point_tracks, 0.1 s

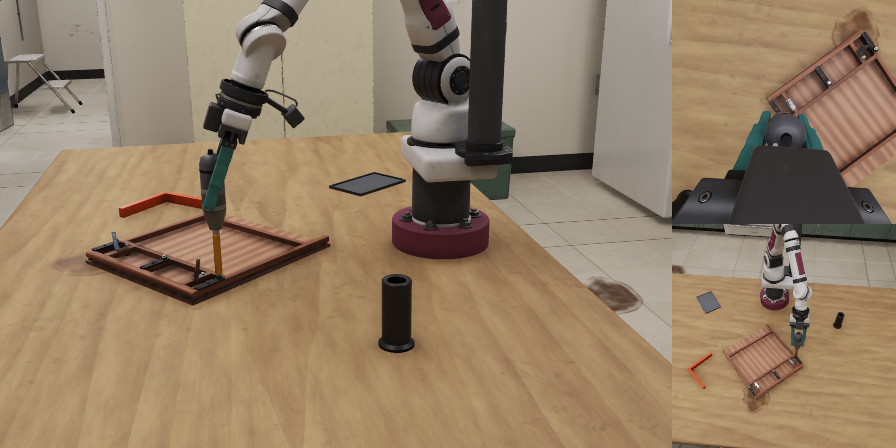R -185 -40 1173, -33 91 26, -15 -32 94, 35. Camera 1254, -2 -95 -33
0: (233.7, 119.8, 1.142)
1: (209.6, 201.7, 1.147)
2: (209.5, 191.0, 1.199)

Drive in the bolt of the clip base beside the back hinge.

0: (233.6, 121.9, 1.144)
1: (209.9, 200.3, 1.165)
2: (209.8, 196.3, 1.184)
